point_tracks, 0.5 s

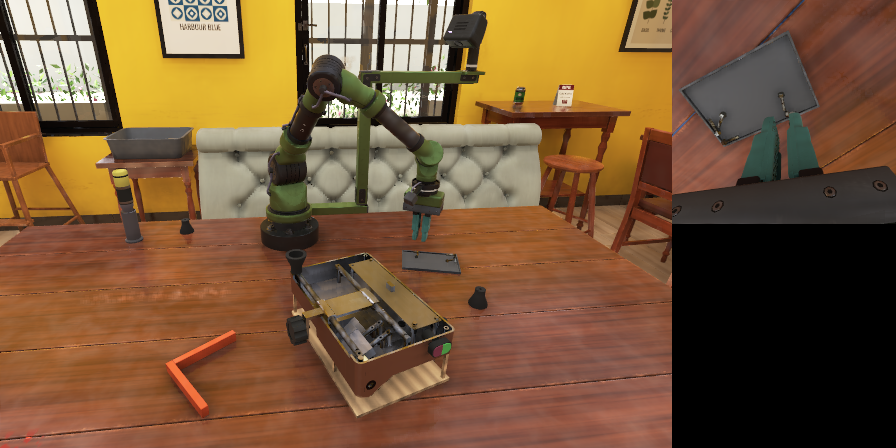R 225 29 1073, -1 91 42, -92 -18 36, 13. Camera 535, 1 -91 -42
0: (423.7, 191.7, 1.023)
1: (425.2, 235.1, 1.067)
2: (412.9, 232.8, 1.079)

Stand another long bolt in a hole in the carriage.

0: (420.2, 207.5, 1.016)
1: (421.9, 250.6, 1.060)
2: (409.5, 248.2, 1.071)
